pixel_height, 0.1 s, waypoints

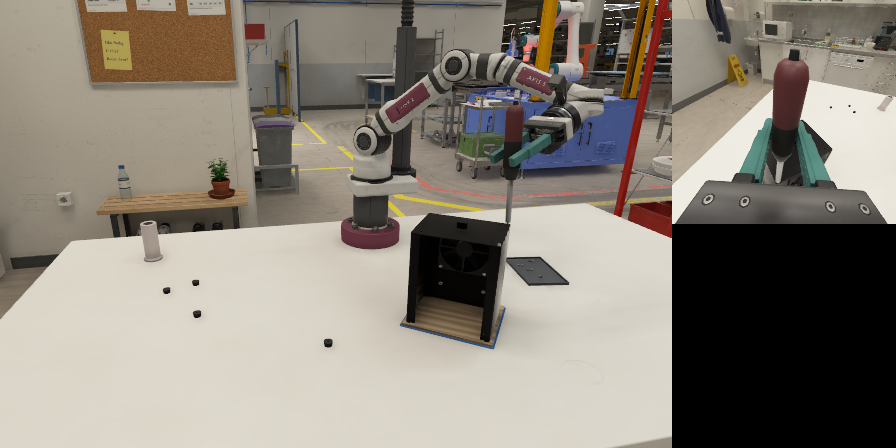R 306 171 819, -79 35 -50, -52 4 85, 31. Camera 497, 0 34 94, 100 1 0

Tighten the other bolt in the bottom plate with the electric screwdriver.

R509158325501500506470
